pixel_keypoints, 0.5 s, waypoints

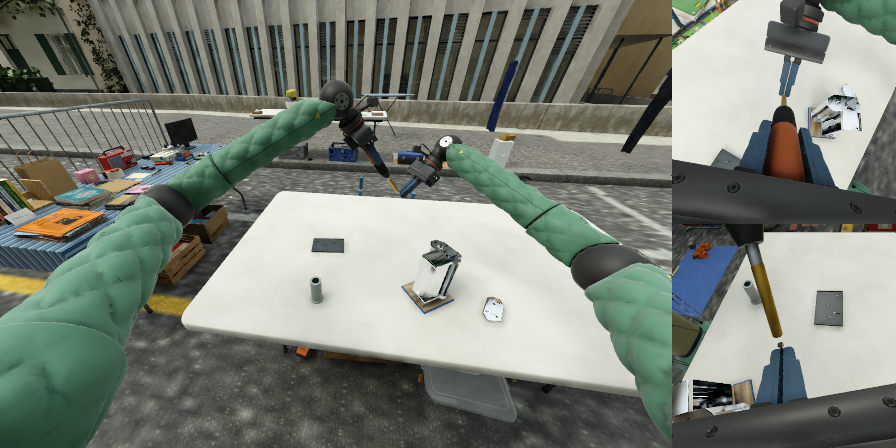R 239 -109 805, -67 70 23, -29 -54 79, 2. L 124 -203 697, 59 55 60, 29 54 -79, 30. Base. Camera 675, 0 -83 -56

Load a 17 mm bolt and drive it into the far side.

R589411489565451495562449484 L518355499540402516537400483 B500500500
